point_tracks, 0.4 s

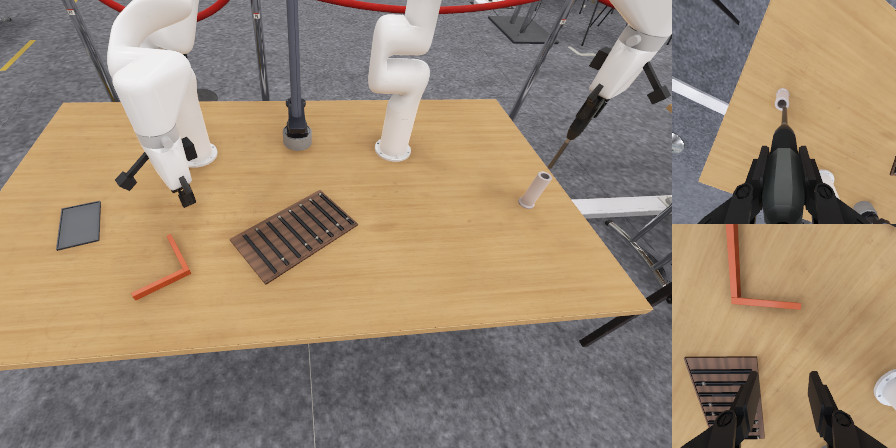R -359 -78 801, -6 64 77, -65 -61 46, 50. L 610 -276 821, -6 63 78, -81 42 -40, 30. Camera 1514, 6 -64 -77
0: (163.6, 148.1, 0.709)
1: (187.2, 198.4, 0.785)
2: (173.9, 181.2, 0.817)
10: (627.3, 56.8, 0.728)
11: (585.7, 110.3, 0.811)
12: (596.4, 104.3, 0.831)

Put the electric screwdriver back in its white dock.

0: (163.5, 148.1, 0.709)
1: (187.2, 198.4, 0.785)
2: (173.8, 181.2, 0.818)
10: (608.4, 84.6, 0.779)
11: (574.5, 130.4, 0.868)
12: (578.7, 127.9, 0.876)
